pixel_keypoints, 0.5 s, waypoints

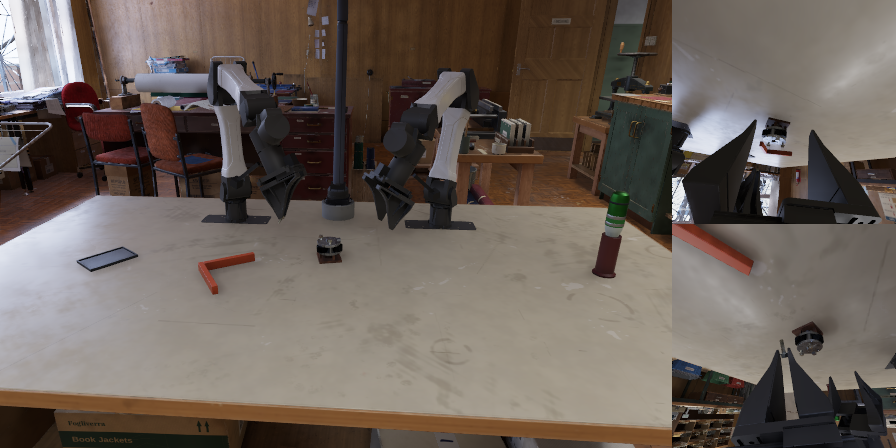R -131 -25 1111, 41 91 5, 35 -21 91, 11. L 126 -8 1158, -51 85 14, 28 32 -90, 68. Camera 476, 0 -94 -35

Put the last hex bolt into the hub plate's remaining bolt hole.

R455426505484490515486485509 L576431500558503497543484503
